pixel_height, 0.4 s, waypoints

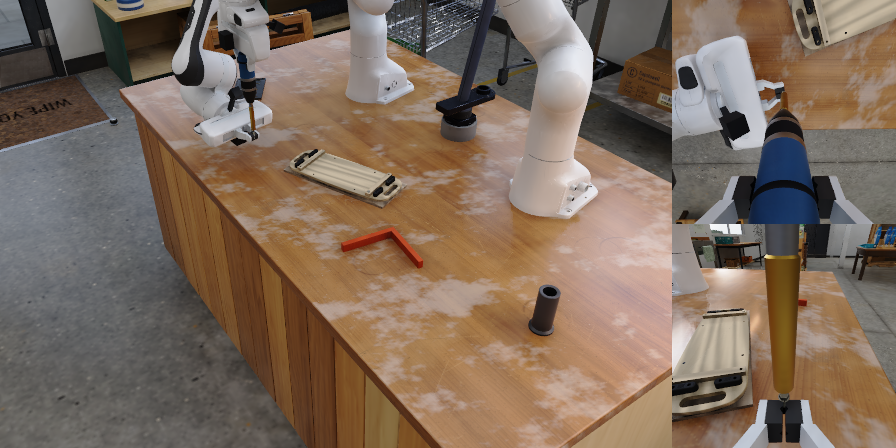R -231 821 1463, 68 13 -72, -73 0 -68, 2. L -226 617 1456, 1 100 -1, 54 -1 -84, 37. Camera 917, -1 60 80, 100 2 0

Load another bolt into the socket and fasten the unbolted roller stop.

R251135097500500500498 L245064292500506500463
